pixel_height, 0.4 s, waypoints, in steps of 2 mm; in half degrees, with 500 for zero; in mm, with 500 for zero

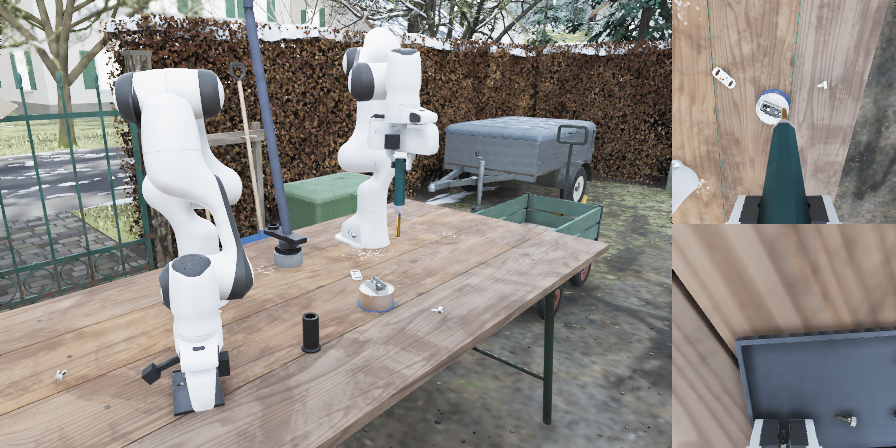R -263 608 809, 0 100 0, -27 -1 96, 7. L 168 229 1252, 0 100 -1, 75 0 -66, 28. Camera 1387, 0 30 95, 100 0 0

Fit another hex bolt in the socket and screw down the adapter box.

R205395388500500499502 L399163580500501500473
